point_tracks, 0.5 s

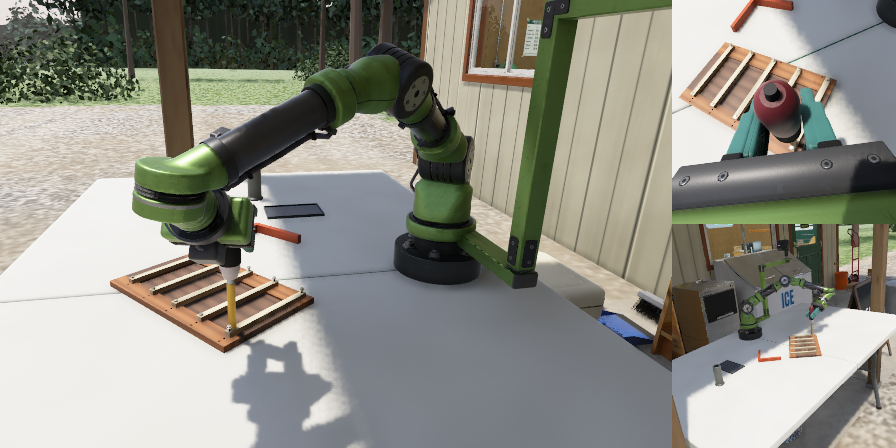R -139 21 631, 4 24 97, 100 4 -5, 35. Camera 382, 2 -94 -33
0: (203.7, 216.0, 0.515)
1: (210.9, 238.1, 0.633)
2: (251.4, 239.7, 0.630)

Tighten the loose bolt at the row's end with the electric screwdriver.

0: (204.0, 219.3, 0.517)
1: (214.7, 240.6, 0.635)
2: (247.8, 242.0, 0.632)
